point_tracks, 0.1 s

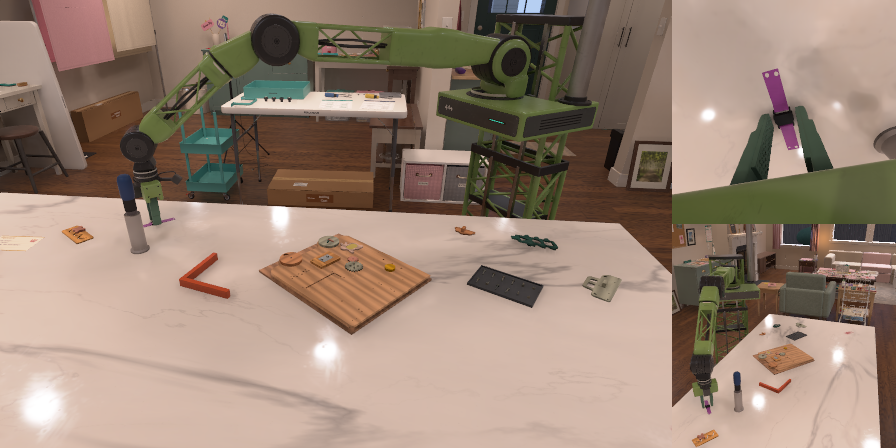R -539 -5 1304, 0 89 45, 57 37 -73, 30. Base. Camera 593, 0 -89 -45
0: (147.3, 183.9, 1.250)
1: (152.9, 218.2, 1.322)
2: (157.3, 224.4, 1.286)
base: (0.000, 0.000, 0.000)

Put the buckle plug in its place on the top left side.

0: (147.7, 185.3, 1.251)
1: (154.0, 220.2, 1.319)
2: (157.1, 224.5, 1.294)
